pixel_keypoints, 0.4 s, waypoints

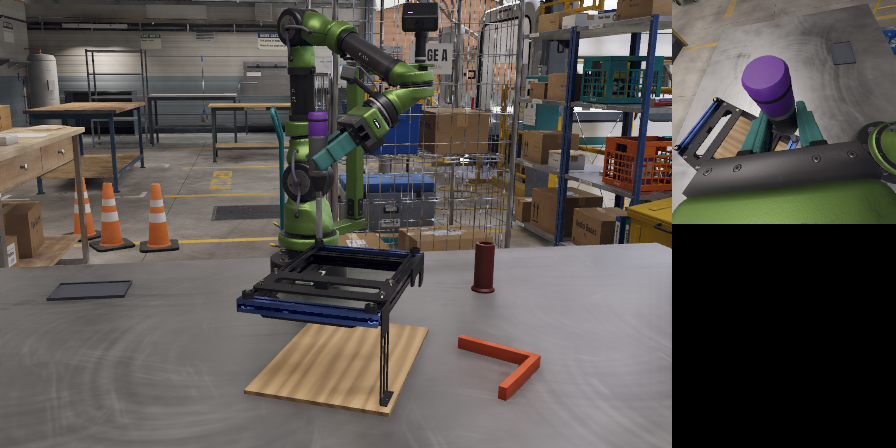R -30 -111 1103, -78 61 -11, -29 -19 94, 35. Camera 431, 0 -97 -22

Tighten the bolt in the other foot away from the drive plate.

R535342500484405515481403486
